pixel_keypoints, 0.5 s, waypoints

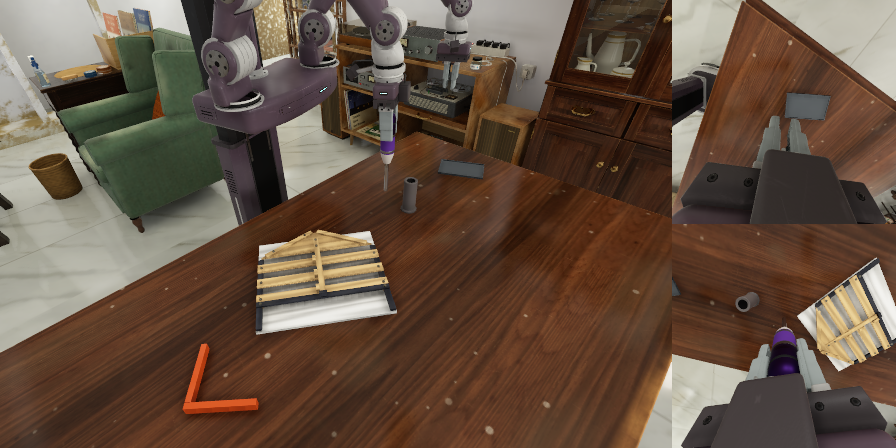R 126 -221 852, 9 78 62, -33 61 -72, 35. L 372 -461 1170, 6 78 62, 89 24 -38, 14. Base. Camera 1423, -5 -78 -63

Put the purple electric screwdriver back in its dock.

R550283500552357485550363514 L617230500617290500606289500 B517493626
